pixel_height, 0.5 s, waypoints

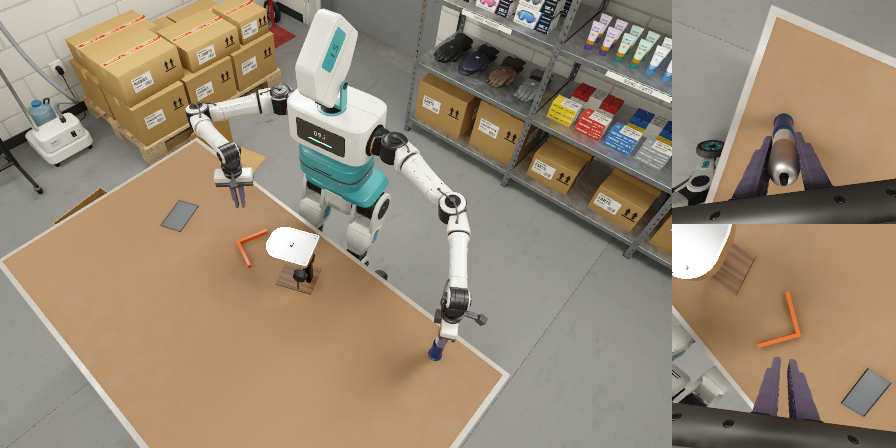R -352 1390 1177, 0 100 1, -100 0 -6, 12. L 343 1485 686, -1 100 0, -23 0 -97, 33. Base. Camera 1615, 0 79 61, 100 0 0

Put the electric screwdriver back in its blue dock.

R239203225500500500499 L441338127500500500490
